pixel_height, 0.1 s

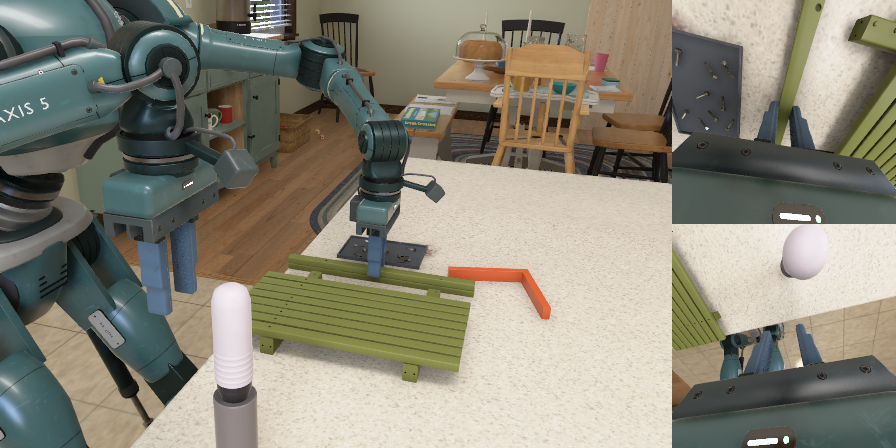R -147 270 511, 0 100 0, -31 0 -95, 34. L 76 426 906, 0 100 0, -29 0 -96, 17. Base. Camera 452, 1 36 93, 100 -2 0

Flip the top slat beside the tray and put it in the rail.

R172288182501501500500 L375264027500500500483 B500500500
